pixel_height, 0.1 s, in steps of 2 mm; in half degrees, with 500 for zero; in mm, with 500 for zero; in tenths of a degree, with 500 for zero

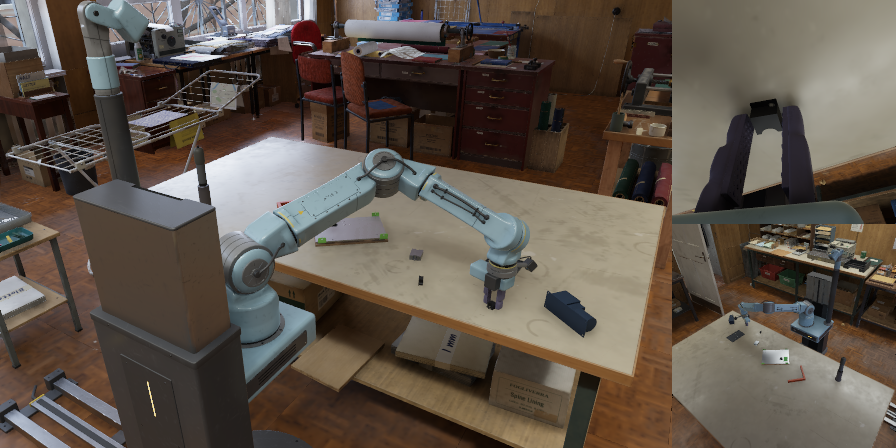R 380 765 1097, 0 100 0, 62 0 -78, 24. Base. Camera 1543, -1 44 90, 100 2 0

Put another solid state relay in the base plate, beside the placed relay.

R496302389500500500503
